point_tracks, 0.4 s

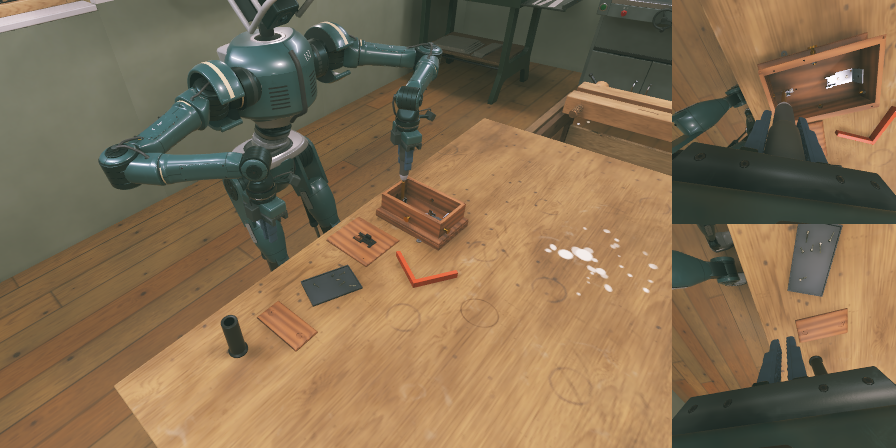R -163 28 1066, 5 76 64, 72 42 -56, 9. L 212 -188 1320, 5 76 65, 29 61 -74, 35. Base. Camera 905, -5 -76 -65
0: (261.8, 195.5, 0.989)
1: (265.7, 231.9, 1.074)
2: (273.2, 237.0, 1.058)
10: (406.1, 126.4, 1.243)
11: (407.5, 166.4, 1.300)
12: (400.2, 157.2, 1.341)
base: (0.000, 0.000, 0.000)

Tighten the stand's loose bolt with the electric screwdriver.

0: (262.0, 195.6, 0.989)
1: (265.9, 231.9, 1.074)
2: (273.4, 237.2, 1.058)
10: (406.5, 122.6, 1.236)
11: (405.2, 160.0, 1.306)
12: (402.5, 156.7, 1.321)
